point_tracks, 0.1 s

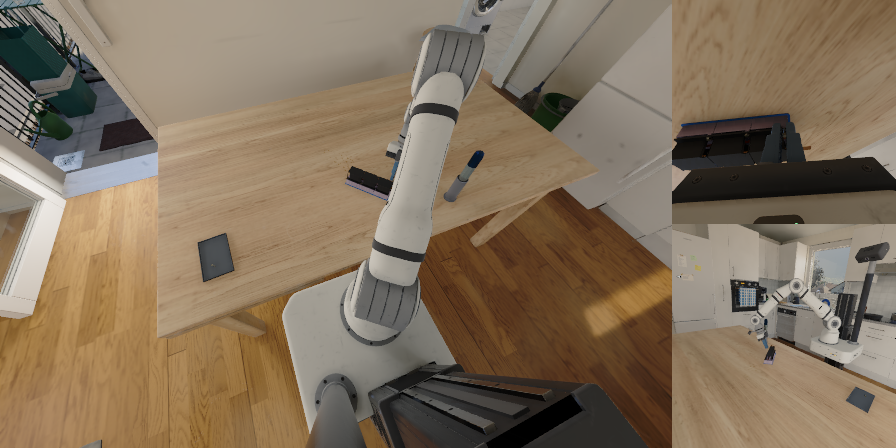R 222 -176 873, -17 77 61, 88 40 -26, 6. Base. Camera 1472, 0 -51 -86
0: (404.9, 145.3, 0.799)
1: (390.5, 175.2, 0.876)
2: (397.0, 177.6, 0.869)
base: (0.000, 0.000, 0.000)

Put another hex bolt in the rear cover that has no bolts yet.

0: (404.7, 145.7, 0.798)
1: (390.4, 175.7, 0.875)
2: (396.7, 177.9, 0.869)
